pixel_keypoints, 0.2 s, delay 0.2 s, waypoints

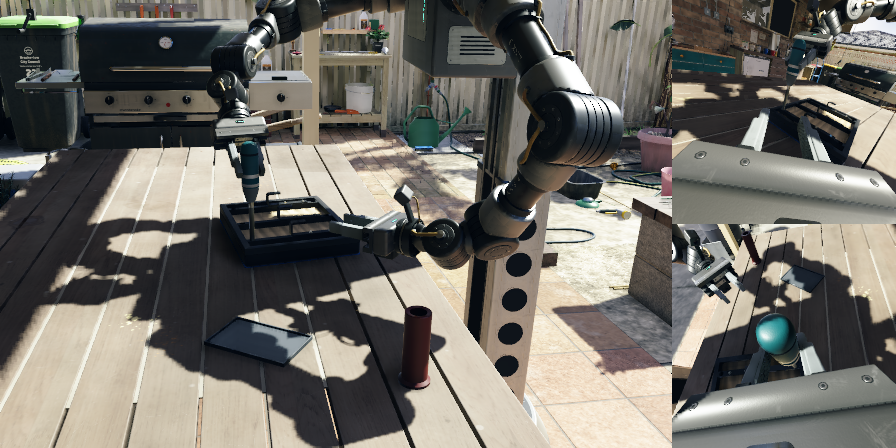R -175 -110 1317, 29 85 -45, -92 12 -37, 36. L 13 -1 1211, -85 -17 50, 53 -29 80, 40. Base. Camera 543, 2 -94 -34

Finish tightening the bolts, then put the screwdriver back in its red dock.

R401344498425411496402414499 L563516500514491500497505500 B500500500
